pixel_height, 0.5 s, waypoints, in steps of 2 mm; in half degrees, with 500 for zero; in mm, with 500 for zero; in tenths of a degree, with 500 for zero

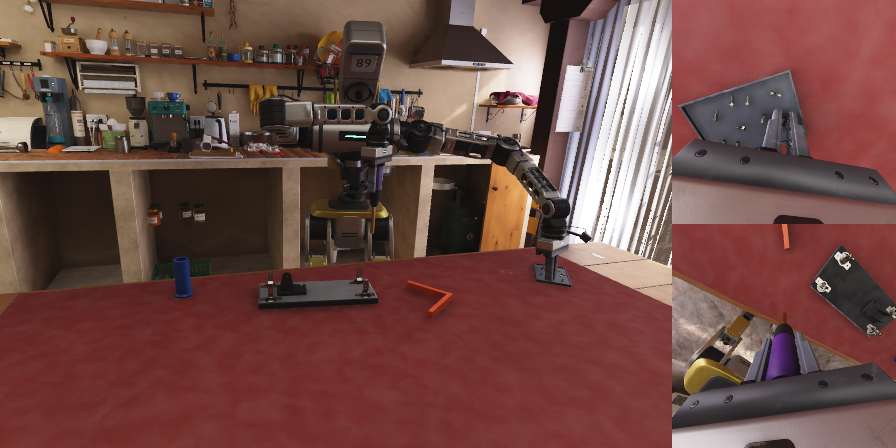R 123 246 1205, 0 100 0, -53 0 -85, 30. L 671 497 1170, 6 99 -8, -78 0 -62, 8. Base. Camera 1274, 1 29 96, 100 -3 0

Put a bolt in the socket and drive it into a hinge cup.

R374186514500500500470 L549275387500500500494 B500500500
